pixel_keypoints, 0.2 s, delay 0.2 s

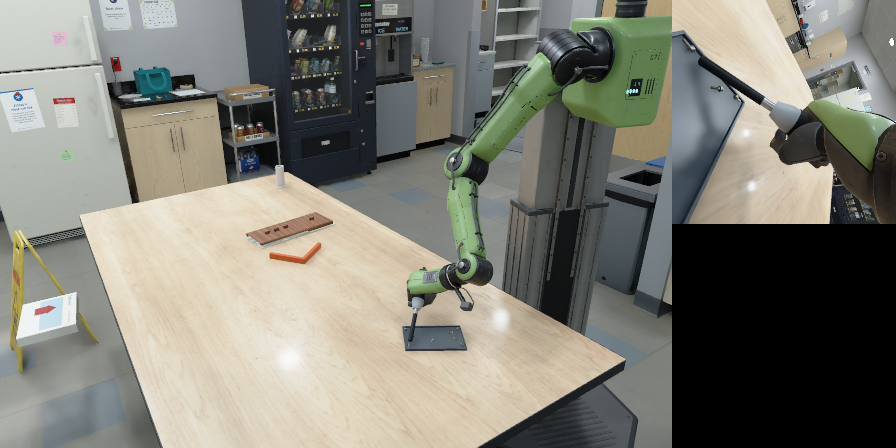R 219 209 1378, -2 56 83, -97 -21 11, 0, tips 35 64 102, 20 38 68, 5 37 67, -9 34 62. Base. Camera 778, -4 -92 -40

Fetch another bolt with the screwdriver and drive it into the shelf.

R587586498583618498576615498t500501499i501507490m501509490r499510492
